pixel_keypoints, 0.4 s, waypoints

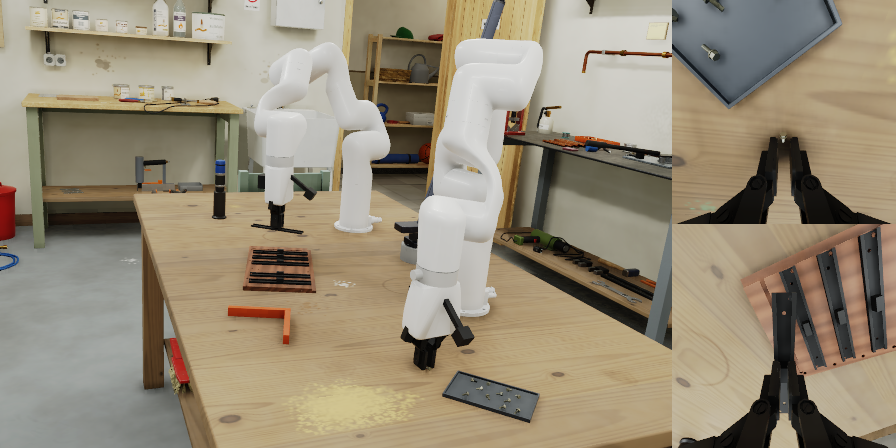R -162 -15 1739, -7 96 27, -29 24 -92, 7. L 166 242 1176, -9 95 29, -88 6 -47, 11. Camera 560, 7 -96 -27

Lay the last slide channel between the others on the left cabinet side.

R447451413445518413444521416 L596605501582695502593691500
